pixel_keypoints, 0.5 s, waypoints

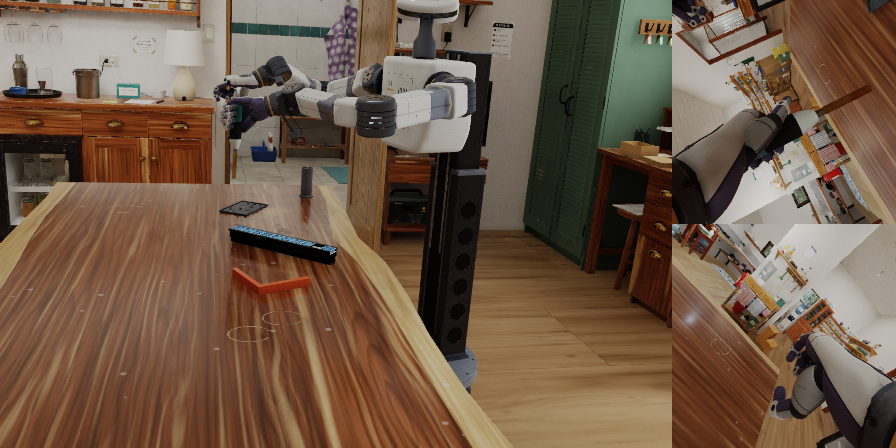R -368 -385 2255, -53 83 17, -76 -38 -53, 26, tips 16 19 106, 17 76 107, 6 44 74, -10 40 66, -21 39 60. L -316 -264 1895, -74 46 -50, 63 18 -76, 0, tips 64 -97 78, 21 -43 90, 6 -37 81, -11 -34 73, -27 -35 68. Base. Camera 574, 5 -96 -28

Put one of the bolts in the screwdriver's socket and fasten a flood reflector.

R407275499396329501381317498t500501500m500500499r500501500l500500500 L420331499388356500384356500t500501502i500501496m500499494r500498496l500499498 B494478555
